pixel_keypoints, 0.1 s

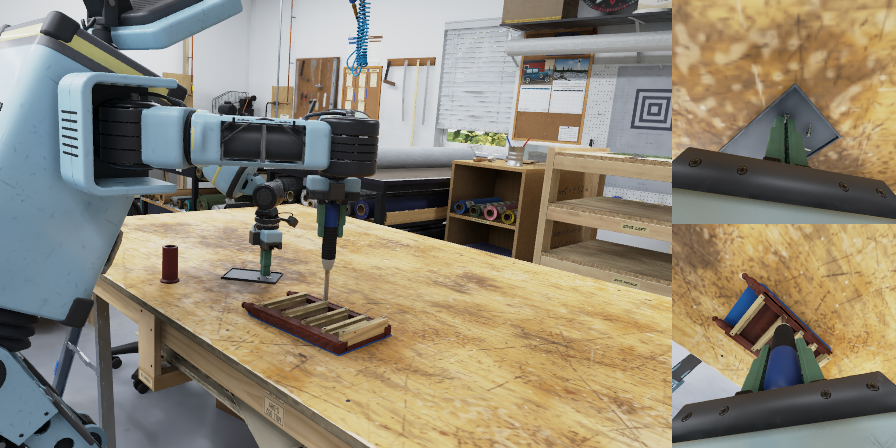R -13 17 1250, -7 98 19, 97 2 23, 32. L -194 128 1545, -7 98 19, 46 20 -87, 2. Base. Camera 447, 6 -98 -19

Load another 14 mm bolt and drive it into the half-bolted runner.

R497432500489512503498513498 L431505500431571498427566502 B500500500
